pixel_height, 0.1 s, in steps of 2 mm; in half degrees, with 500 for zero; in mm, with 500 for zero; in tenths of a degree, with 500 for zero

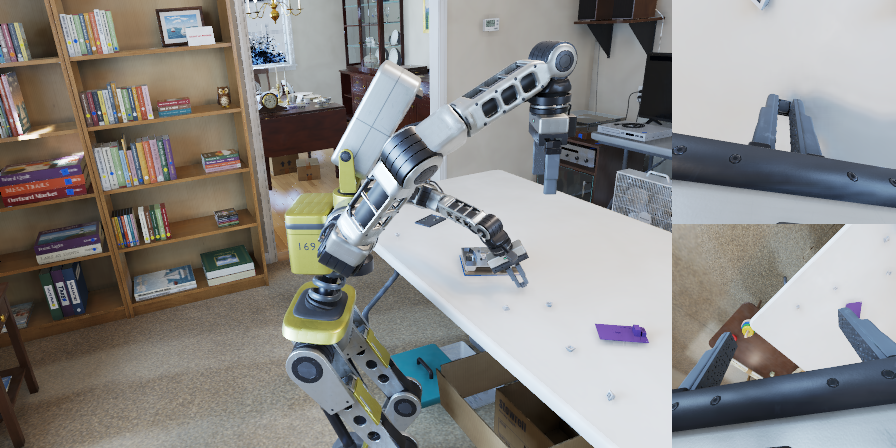R 363 303 923, 1 100 0, 19 0 98, 110. L 506 785 1399, 48 88 -5, -87 48 13, 14. Base. Camera 1580, -3 37 93, 100 8 0

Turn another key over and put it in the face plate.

R543176639 L520281396533522497496 B500500500
